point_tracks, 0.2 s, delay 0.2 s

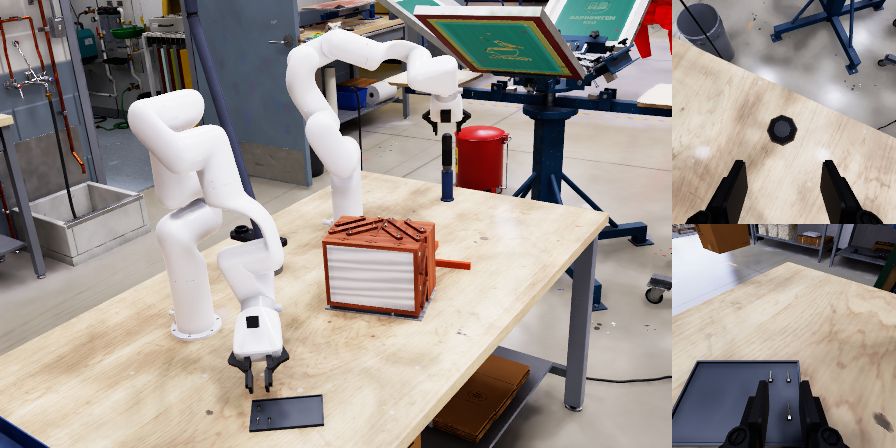R -157 317 1441, 8 79 -60, -100 8 -2, 26. L 364 -314 2313, 15 60 79, 98 1 -19, 62. Camera 907, -7 -92 -39
0: (257.3, 326.4, 1.513)
1: (269.2, 377.2, 1.441)
2: (246.6, 379.2, 1.440)
10: (445.1, 100.5, 2.219)
11: (458.7, 127.2, 2.305)
12: (433.3, 127.5, 2.321)

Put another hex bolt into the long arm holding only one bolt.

0: (256.1, 335.1, 1.525)
1: (267.6, 385.1, 1.450)
2: (245.1, 387.0, 1.449)
